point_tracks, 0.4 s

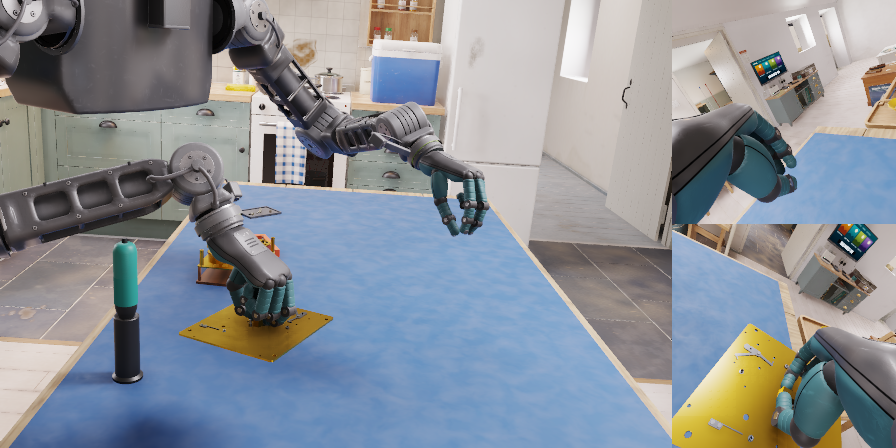R -101 138 924, -6 96 28, 87 19 -45, 0, tips 18 37 106, 19 54 108, 6 45 62, -10 43 56. L 203 4 1120, 9 99 -12, -75 14 64, 7, tips 15 -36 124, 24 -57 125, 6 -58 125, -10 -40 66. Base. Camera 567, 6 -96 -28
0: (263.3, 241.0, 0.891)
1: (254.1, 323.9, 0.929)
2: (266.3, 327.7, 0.920)
3: (0.018, 0.037, 0.106)
4: (0.019, 0.054, 0.108)
5: (0.006, 0.045, 0.062)
6: (-0.010, 0.043, 0.056)
10: (451.9, 153.7, 1.134)
11: (452.7, 226.8, 1.128)
12: (467.0, 224.5, 1.111)
13: (0.015, -0.036, 0.124)
14: (0.024, -0.057, 0.125)
15: (0.006, -0.058, 0.125)
16: (-0.010, -0.040, 0.066)
base: (0.000, 0.000, 0.000)

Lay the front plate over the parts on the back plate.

0: (264.0, 239.9, 0.891)
1: (254.8, 322.8, 0.929)
2: (267.0, 326.6, 0.920)
3: (0.021, 0.057, 0.092)
4: (0.023, 0.036, 0.093)
10: (452.3, 153.5, 1.134)
11: (453.3, 226.5, 1.128)
12: (467.4, 224.2, 1.111)
base: (-0.020, 0.034, -0.033)
